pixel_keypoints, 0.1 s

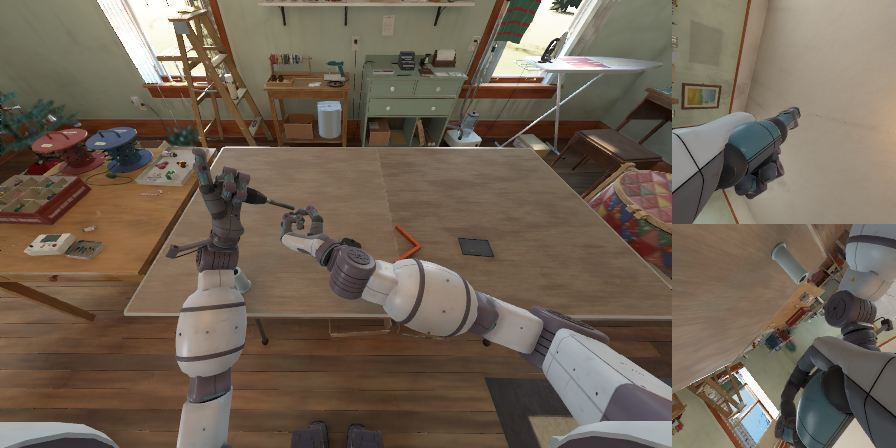R -100 -44 622, -13 -84 53, -94 27 19, 0, tips 24 51 132, 28 67 134, 9 56 78. L -180 -83 424, 64 -23 -73, 4 96 -26, 0, tips 87 -116 98, 31 -46 91, 7 -42 81. Base. Head 0 50. Camera 1491, 0 -64 -77

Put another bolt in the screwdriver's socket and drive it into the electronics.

R466533498467474496460477497t501504498i501497499m500500500 L388463498404441498405426498t496498500i501499496m500498496 B500500500 E500501
